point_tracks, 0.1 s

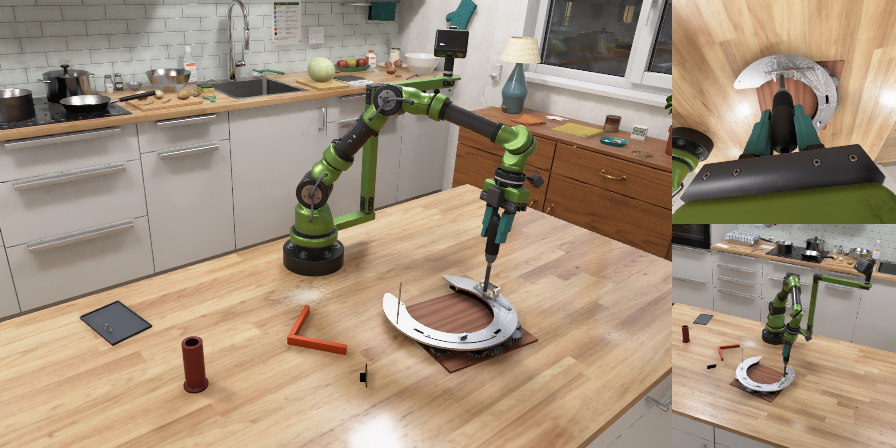R 365 25 1274, -16 93 33, 60 36 -72, 30. Camera 747, 3 -91 -42
0: (506.5, 184.4, 1.234)
1: (484.3, 229.9, 1.292)
2: (501.8, 238.0, 1.256)

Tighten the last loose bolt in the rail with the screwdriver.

0: (506.6, 183.1, 1.233)
1: (489.7, 231.1, 1.280)
2: (496.6, 234.3, 1.266)
